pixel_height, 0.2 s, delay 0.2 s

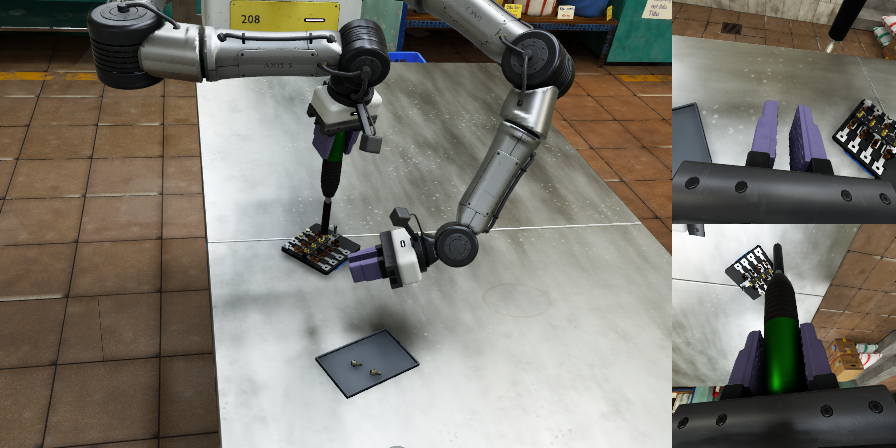R 43 543 978, -16 96 21, -85 -2 -53, 31. L 105 765 946, -94 33 -5, -6 0 100, 15. Base. Camera 867, 5 58 81, 100 -9 0

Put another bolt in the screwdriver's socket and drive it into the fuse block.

R296129324501501498469 L356267100500500500494 B500500500
